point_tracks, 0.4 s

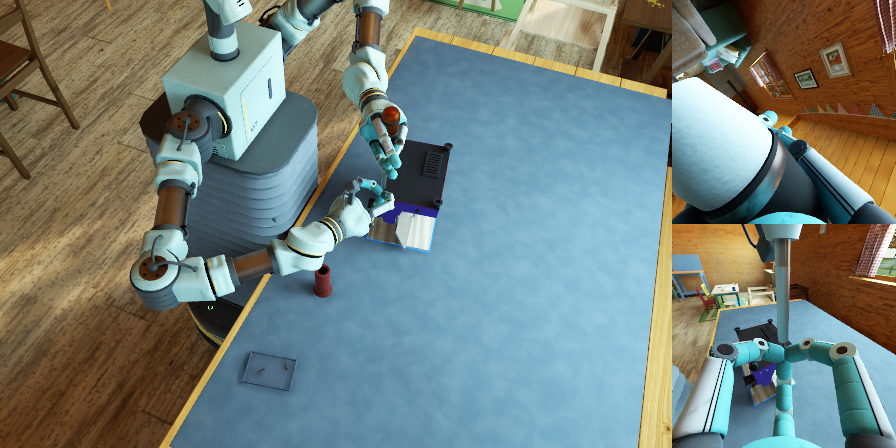R 104 -67 1226, 69 -49 54, 58 82 0, 0, tips 0 -8 132, 7 4 132, -6 4 132. L 114 -112 1046, 22 79 -58, 97 -18 13, 20, tips 0 -20 140, 11 -12 155, -15 -8 155. Base. Camera 2034, 1 -61 -79
0: (345.1, 218.6, 1.162)
1: (380.3, 188.1, 1.226)
2: (385.6, 195.7, 1.226)
3: (0.000, -0.008, 0.132)
4: (0.007, 0.004, 0.132)
5: (-0.006, 0.004, 0.132)
10: (379.0, 118.1, 1.116)
11: (406.8, 160.5, 1.049)
12: (386.2, 164.1, 1.044)
13: (0.000, -0.020, 0.140)
14: (0.011, -0.012, 0.155)
15: (-0.015, -0.008, 0.155)
base: (0.000, 0.000, 0.000)

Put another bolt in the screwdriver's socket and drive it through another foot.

0: (342.9, 217.6, 1.163)
1: (378.0, 187.1, 1.228)
2: (383.5, 194.8, 1.227)
3: (0.000, -0.005, 0.130)
4: (0.003, 0.002, 0.129)
5: (-0.002, 0.001, 0.129)
10: (378.8, 117.6, 1.115)
11: (408.2, 160.0, 1.050)
12: (384.3, 164.1, 1.043)
13: (0.007, -0.035, 0.128)
14: (0.013, -0.004, 0.154)
15: (-0.015, 0.001, 0.154)
